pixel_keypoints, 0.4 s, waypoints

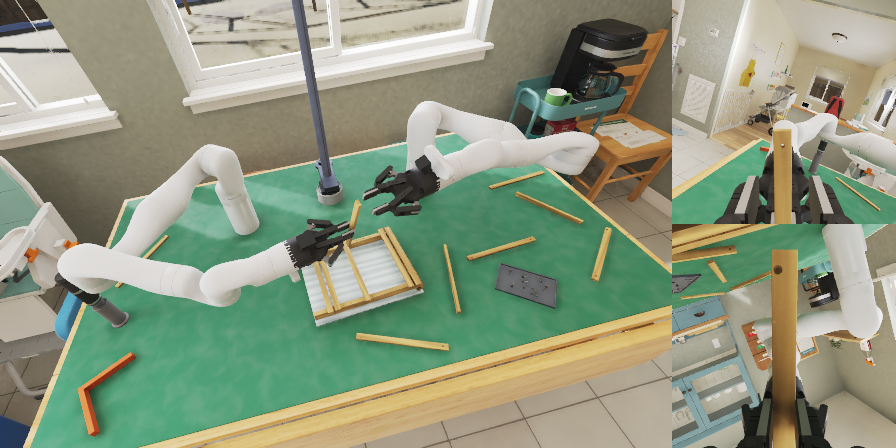R 19 19 758, 88 -39 25, -46 -81 37, 15. L 93 -52 699, -88 39 -25, -46 -80 37, 36. Camera 795, -10 -69 -72

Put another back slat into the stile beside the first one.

R463540500509514504504504496 L581437498533453496543478500
